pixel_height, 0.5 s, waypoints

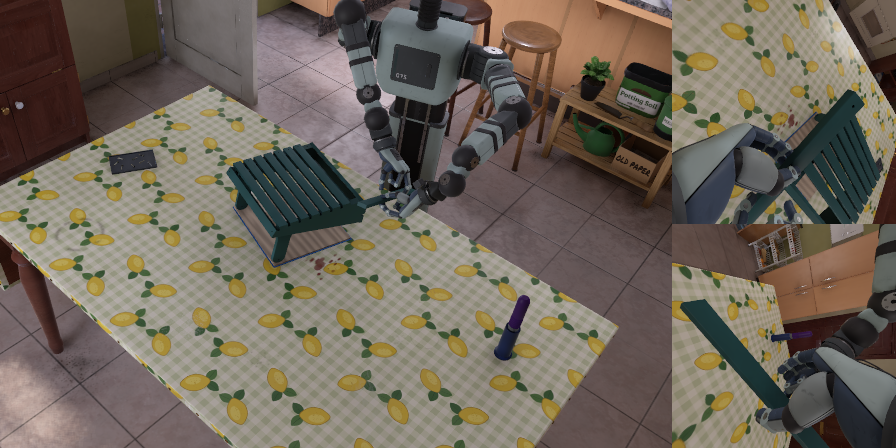R 239 1200 1417, -19 90 -40, 83 -7 -55, 49, tips 13 9 104, 20 70 105, 6 70 105, -8 34 55. L 212 1190 1365, -81 16 56, 10 -91 39, 5, tips 13 -32 103, 20 -49 105, 5 -50 104, -8 -36 47. Base. Camera 1449, 5 69 73, 100 -7 0

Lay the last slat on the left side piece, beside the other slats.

R390194238500500501488t500504501i500496501m499494501r500500501 L383199260500500500495t503485494i499508497m500508496r500501501 B500500500
